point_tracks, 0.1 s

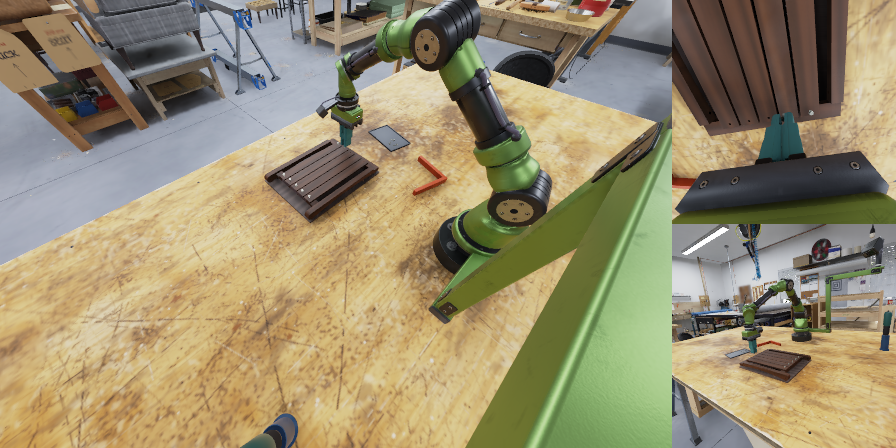R 34 -286 775, 1 57 82, -69 -59 42, 5. Camera 536, 0 -57 -82
0: (345.8, 105.6, 0.676)
1: (347.4, 141.8, 0.770)
2: (342.3, 138.7, 0.780)

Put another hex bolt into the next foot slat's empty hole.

0: (345.1, 105.5, 0.683)
1: (346.5, 141.0, 0.778)
2: (342.4, 138.5, 0.787)
